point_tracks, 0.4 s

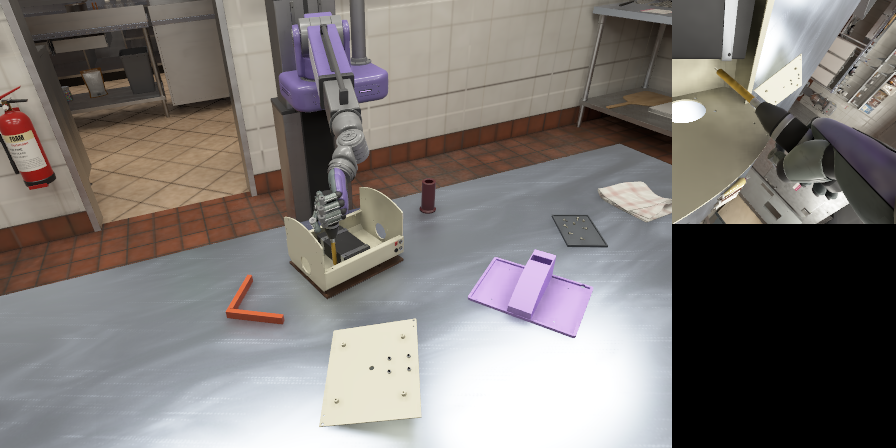R -64 -5 985, -83 49 -26, 55 62 -56, 0, tips 36 65 102, 19 31 75, 6 29 74, -8 26 68, -21 28 64. Base. Camera 711, -6 -84 -53
0: (351.2, 194.1, 1.017)
1: (302.9, 217.9, 0.991)
2: (307.6, 223.7, 0.980)
3: (0.036, 0.065, 0.102)
4: (0.019, 0.031, 0.075)
5: (0.006, 0.029, 0.074)
6: (-0.008, 0.026, 0.068)
7: (-0.021, 0.028, 0.064)
base: (0.000, 0.000, 0.000)

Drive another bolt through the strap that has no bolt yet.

0: (352.8, 195.1, 1.021)
1: (304.9, 219.0, 0.996)
2: (309.6, 224.8, 0.985)
3: (0.034, 0.073, 0.097)
4: (0.020, 0.031, 0.052)
5: (0.006, 0.030, 0.073)
6: (-0.008, 0.028, 0.056)
7: (-0.017, 0.029, 0.059)
